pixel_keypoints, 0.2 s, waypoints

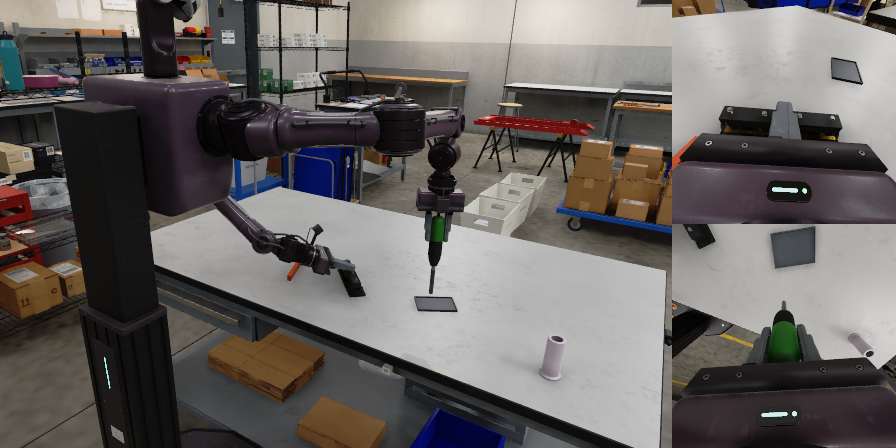R 254 31 1234, -2 94 35, 100 4 -4, 34. L 46 136 1534, 91 29 30, 19 35 -92, 0. Base. Camera 719, 2 -94 -35

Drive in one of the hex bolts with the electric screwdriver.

R603448500591516500606516500 L478551502513569502512565502 B500500500
